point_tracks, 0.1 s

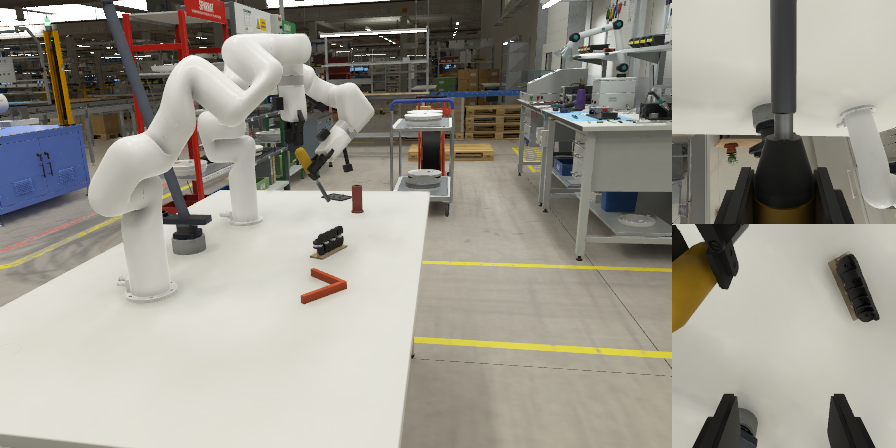R -126 -259 1578, 3 96 28, 46 23 -86, 54. L -75 -185 1712, -64 75 -17, 37 10 -92, 35. Camera 507, -4 -96 -27
0: (290.6, 94.7, 1.544)
1: (288.0, 134.9, 1.609)
2: (297.7, 137.3, 1.546)
10: (335.5, 139.1, 1.732)
11: (314.5, 165.9, 1.686)
12: (309.0, 165.9, 1.737)

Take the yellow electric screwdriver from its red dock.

0: (288.4, 90.7, 1.556)
1: (283.3, 131.2, 1.616)
2: (298.2, 132.6, 1.562)
10: (329.2, 147.6, 1.728)
11: (306.4, 170.5, 1.674)
12: (303.0, 170.5, 1.691)
